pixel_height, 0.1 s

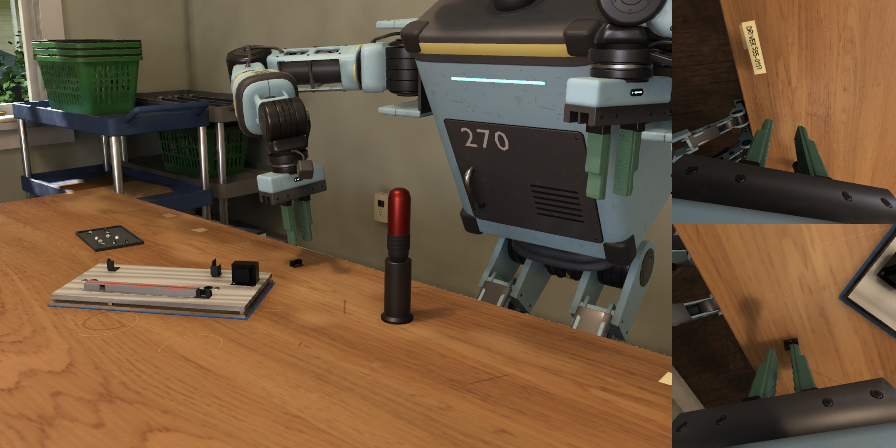R -66 353 1229, 12 99 1, -81 10 -58, 18. L 310 172 798, 0 100 0, -90 0 -43, 30. Base. Camera 409, 0 26 97, 100 0 0

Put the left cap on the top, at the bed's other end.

R298235055496470502500 L609185237 B500500500
